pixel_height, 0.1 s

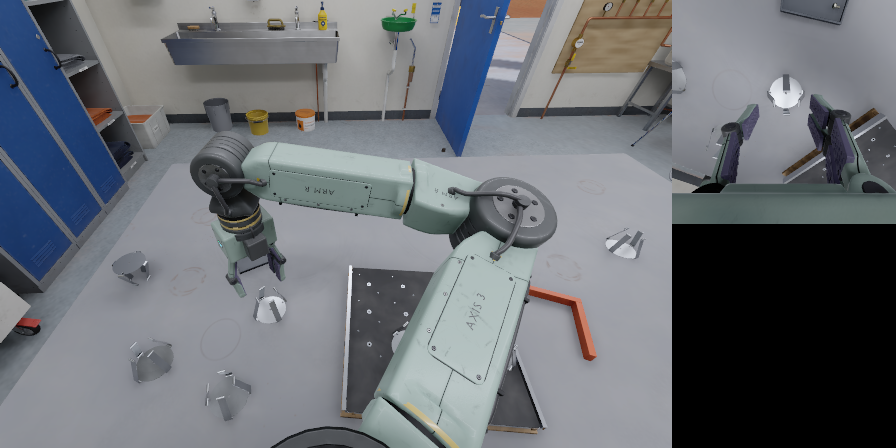R -147 450 345, 0 100 0, 78 0 62, 64. Base. Camera 557, 0 67 74, 100 0 0

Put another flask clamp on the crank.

R259282094500499500500 B500500500
